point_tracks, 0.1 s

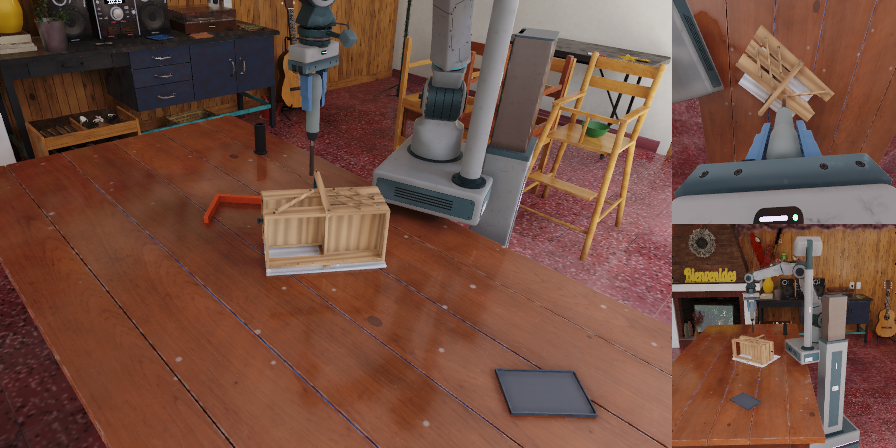R -49 -260 1026, -5 85 52, -58 40 -71, 35. Base. Camera 679, 4 -85 -52
0: (313.6, 42.5, 0.964)
1: (319.9, 98.5, 1.046)
2: (304.3, 104.2, 1.007)
base: (0.000, 0.000, 0.000)

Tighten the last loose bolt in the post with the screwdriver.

0: (315.7, 39.4, 0.997)
1: (317.1, 95.5, 1.067)
2: (311.5, 97.5, 1.052)
